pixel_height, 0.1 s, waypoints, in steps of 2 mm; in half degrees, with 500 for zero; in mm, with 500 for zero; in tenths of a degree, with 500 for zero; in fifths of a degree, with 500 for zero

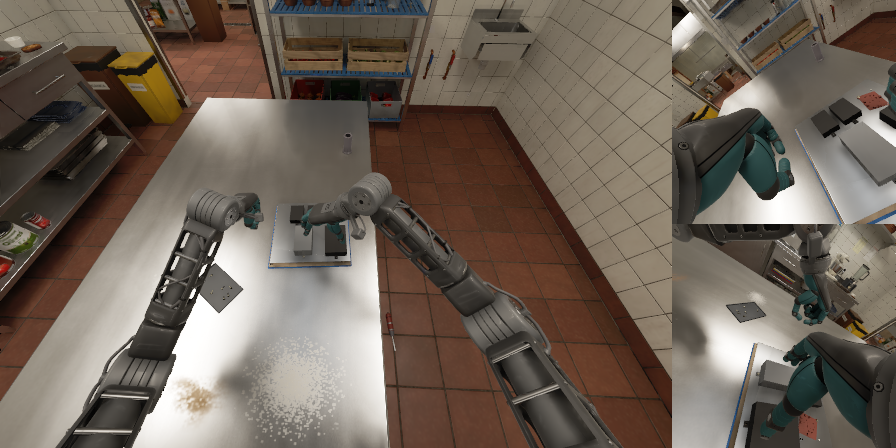R -33 552 325, 0 100 -1, -96 0 29, 95, tips 15 -8 124, 22 101 126, 4 103 125, -12 103 122. L -237 560 381, 0 100 0, 4 0 -100, 2, tips 18 -35 106, 18 -59 108, 6 -44 74, -10 -40 66. Base. Head 0 57. Camera 1480, 0 84 55, 100 0 0

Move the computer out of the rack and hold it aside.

R331230452501473500465t500529503i499486502m500492500r500498500 L256219460500500500499t500500500i500501500m500500500r500500499 B500500500 E504500
